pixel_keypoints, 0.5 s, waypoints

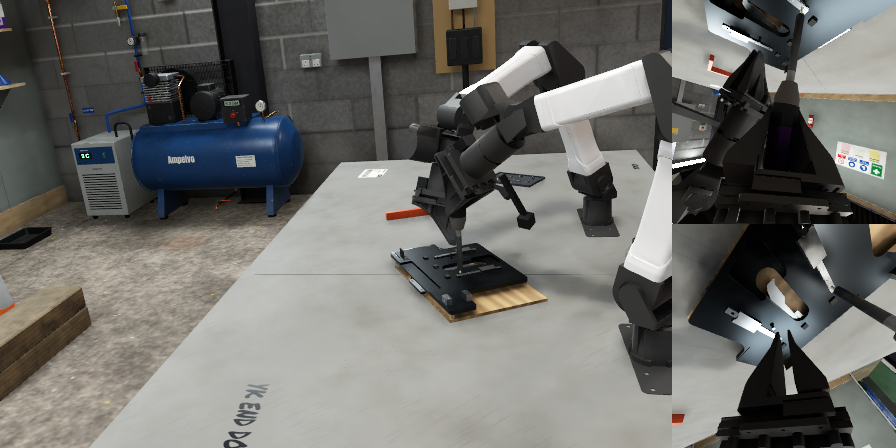R 238 31 1315, -18 98 11, -28 6 -96, 11. L 223 -28 1203, -42 42 81, -79 27 -55, 31. Camera 540, -10 -94 -32

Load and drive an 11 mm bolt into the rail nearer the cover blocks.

R627434500616520502615522498 L657434503610484505626476500
